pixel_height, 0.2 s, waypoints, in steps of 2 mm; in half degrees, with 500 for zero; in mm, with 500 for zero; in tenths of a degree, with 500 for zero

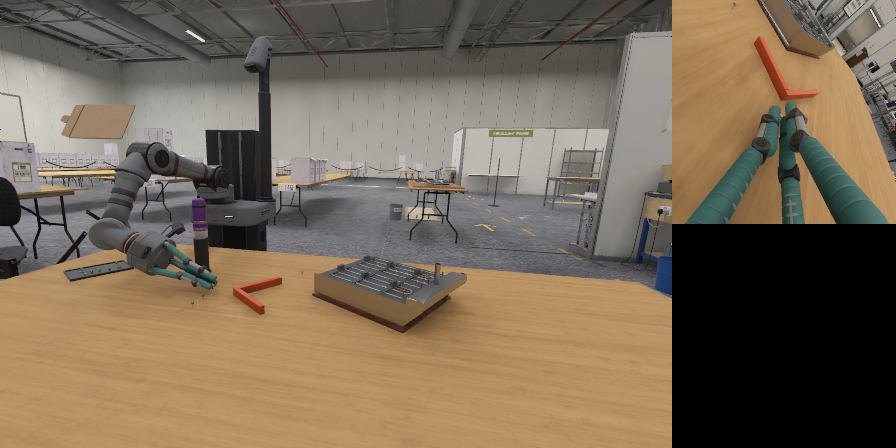R -302 295 743, 92 35 -19, 34 -93 -11, 10. Base. Camera 1086, 0 19 98, 100 -2 0

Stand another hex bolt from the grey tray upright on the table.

R209281395495498492499 B500499500
